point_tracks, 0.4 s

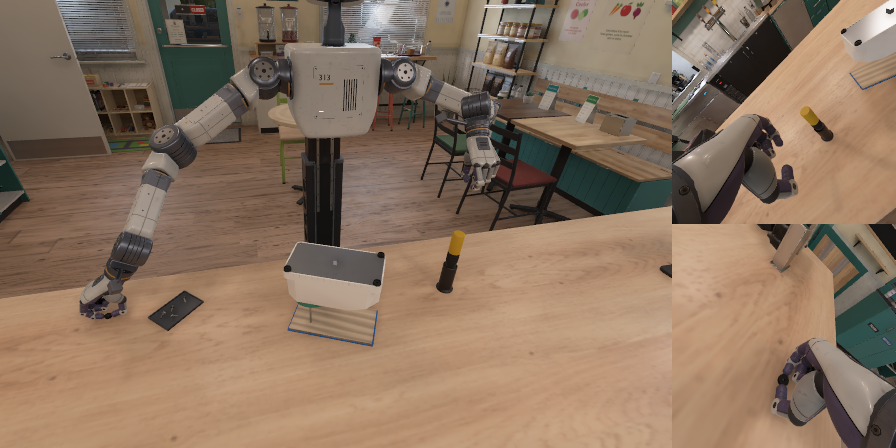R -593 244 868, -3 84 54, -97 11 -23, 8, tips 18 30 107, 18 61 108, 7 43 74, -10 40 66, -21 39 60. L 378 -105 939, -2 84 54, -7 -54 84, 18, tips 17 -24 107, 17 -70 108, 6 -43 74, -10 -40 66, -21 -39 59. Base. Camera 687, 2 -84 -55
0: (91.1, 282.2, 0.802)
1: (113.9, 315.3, 0.871)
2: (102.0, 317.1, 0.865)
3: (0.018, 0.030, 0.107)
4: (0.018, 0.061, 0.108)
5: (0.007, 0.043, 0.074)
6: (-0.010, 0.040, 0.066)
7: (-0.021, 0.039, 0.060)
10: (479.4, 144.7, 0.874)
11: (465.9, 183.0, 0.954)
12: (471.3, 188.9, 0.923)
13: (0.017, -0.024, 0.107)
14: (0.017, -0.070, 0.108)
15: (0.006, -0.043, 0.074)
16: (-0.010, -0.040, 0.066)
17: (-0.021, -0.039, 0.059)
base: (0.000, 0.000, 0.000)

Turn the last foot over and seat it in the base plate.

0: (91.2, 282.4, 0.803)
1: (113.0, 315.6, 0.871)
2: (102.9, 317.2, 0.865)
3: (0.017, 0.032, 0.105)
4: (0.018, 0.058, 0.107)
5: (0.007, 0.043, 0.071)
6: (-0.010, 0.040, 0.063)
7: (-0.021, 0.039, 0.057)
10: (479.4, 144.8, 0.874)
11: (465.9, 183.0, 0.954)
12: (471.3, 188.9, 0.923)
